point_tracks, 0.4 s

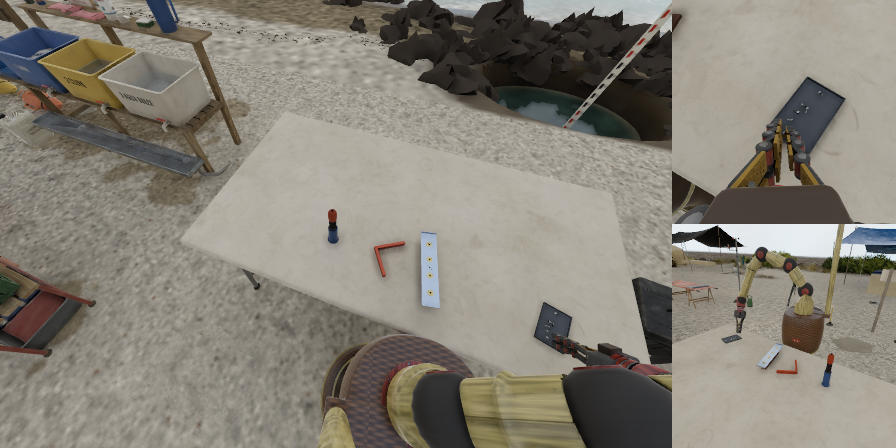R 734 382 831, -6 3 100, 100 -4 6, 6. Base. Camera 971, 0 -53 -85
0: (599.4, 357.9, 0.711)
1: (555.5, 339.9, 0.830)
2: (562.9, 339.4, 0.832)
base: (0.000, 0.000, 0.000)

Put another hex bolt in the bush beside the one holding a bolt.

0: (564.0, 328.5, 0.739)
1: (527.4, 318.5, 0.857)
2: (533.2, 319.2, 0.858)
